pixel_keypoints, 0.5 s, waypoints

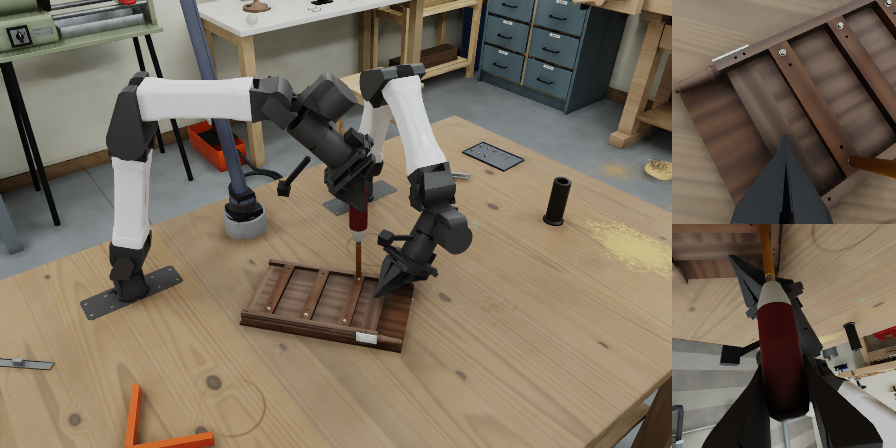R 44 -42 1047, 72 57 40, 0 -57 82, 35. L 83 134 1104, -46 87 18, -59 -45 67, 0. Camera 782, -2 -82 -58

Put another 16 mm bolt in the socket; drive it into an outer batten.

R475409502523478504522456500 L570522500538596500544605500
